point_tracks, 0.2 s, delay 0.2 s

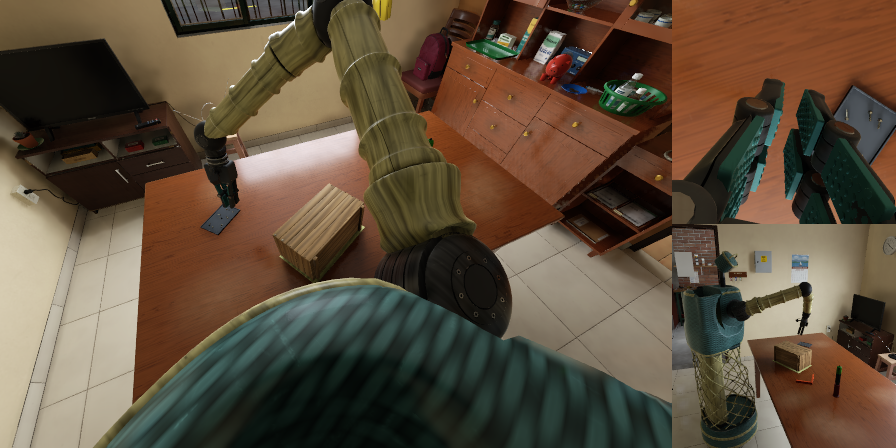R -382 -86 844, -3 76 64, -99 -13 10, 13. Base. Head -50 54. Camera 817, 0 -59 -81
0: (220.2, 169.1, 0.767)
1: (233.9, 199.9, 0.842)
2: (225.3, 198.8, 0.846)
base: (0.000, 0.000, 0.000)
head: (-0.865, 0.942)

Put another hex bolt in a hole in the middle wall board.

0: (221.0, 170.1, 0.863)
1: (231.1, 200.7, 0.914)
2: (222.8, 200.6, 0.915)
